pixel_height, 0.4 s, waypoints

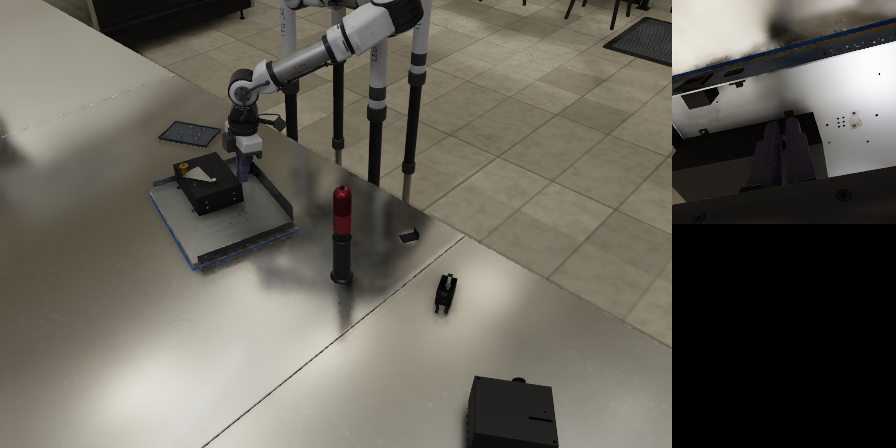R -225 787 1120, -12 99 -5, 50 2 -86, 6. Base. Camera 856, 0 64 77, 100 0 0

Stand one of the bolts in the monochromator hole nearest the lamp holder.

R243181051499500500494 B500499500
